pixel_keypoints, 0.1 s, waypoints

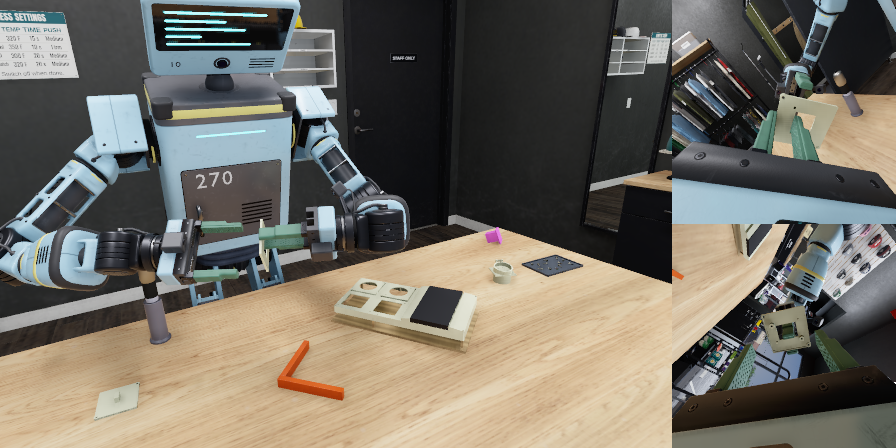R -186 47 720, 100 -3 2, -4 -85 52, 84. L -121 26 700, -100 7 -2, 2 52 85, 22. Base. Camera 1294, -5 -95 -31

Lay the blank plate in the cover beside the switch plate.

R322542499384585501393509500 L507510512443529506440517521 B499500500
